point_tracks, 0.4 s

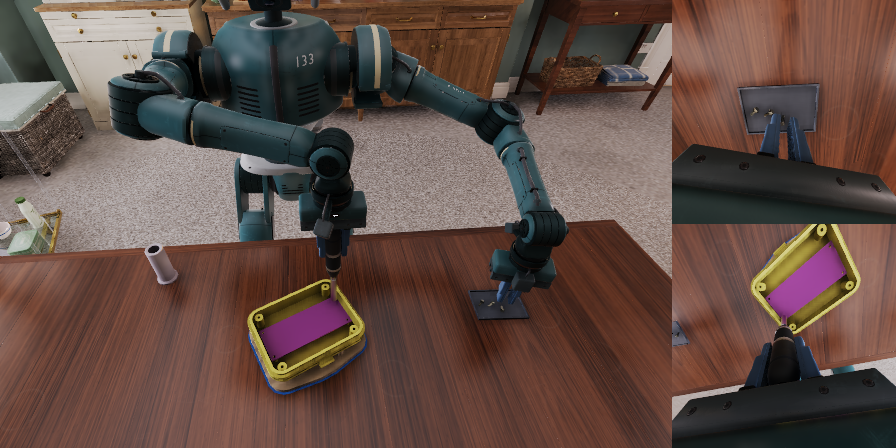R -6 47 675, 0 73 68, -100 6 -6, 30. L 378 161 794, 1 73 68, 97 16 -19, 12. Base. Camera 1462, 0 -73 -68
0: (331.4, 198.9, 0.593)
1: (345.2, 247.3, 0.677)
2: (318.9, 249.0, 0.674)
10: (524.3, 260.0, 0.712)
11: (512.9, 297.1, 0.791)
12: (497.8, 294.3, 0.797)
base: (0.000, 0.000, 0.000)

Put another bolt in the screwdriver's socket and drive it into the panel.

0: (331.5, 184.0, 0.572)
1: (337.8, 236.2, 0.655)
2: (327.0, 236.9, 0.654)
10: (524.3, 260.1, 0.712)
11: (512.9, 297.2, 0.791)
12: (497.8, 294.3, 0.797)
